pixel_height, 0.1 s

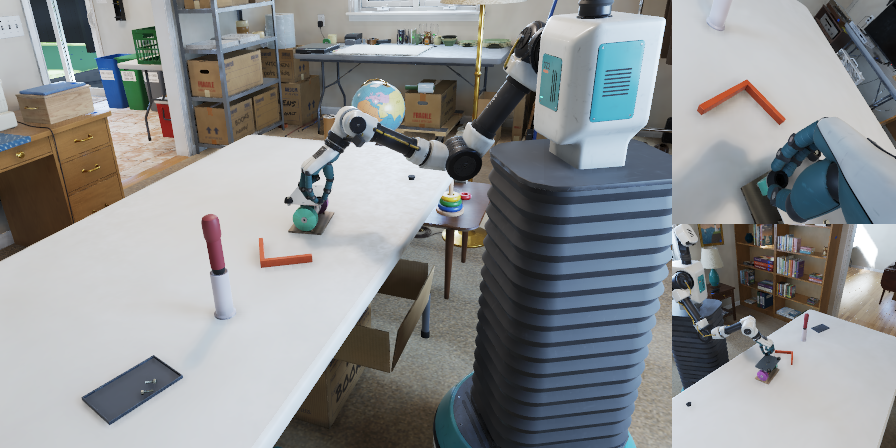R -70 569 1379, -1 100 0, -93 0 -36, 14, tips 15 30 124, 23 58 125, 6 61 125, -10 43 56, -22 42 51. Base. Camera 682, -2 43 90, 100 4 0

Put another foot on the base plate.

R317196113500500500486t500508498i500498499m500494498r500500500l500500500 B500500500
